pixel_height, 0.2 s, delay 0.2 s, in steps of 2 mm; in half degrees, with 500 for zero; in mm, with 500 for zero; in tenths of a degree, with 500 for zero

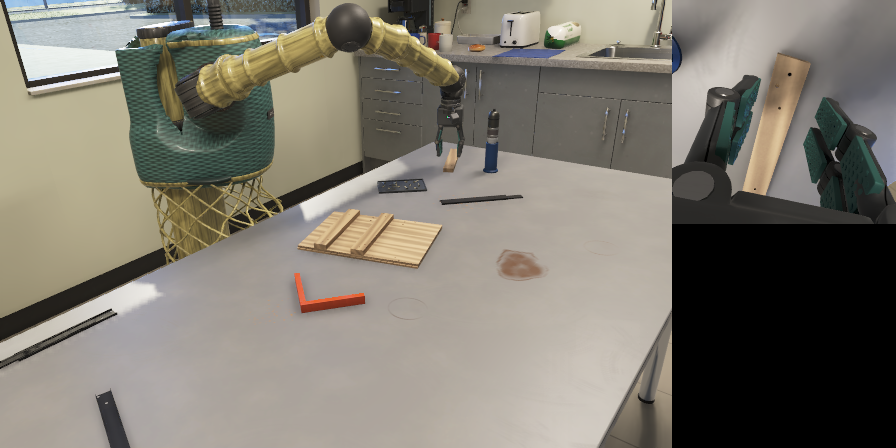R 346 550 1722, 0 100 0, -95 0 31, 52. Base. Camera 1374, -3 42 91, 100 6 0

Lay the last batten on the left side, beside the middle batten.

R448152406500500500500 B500500500
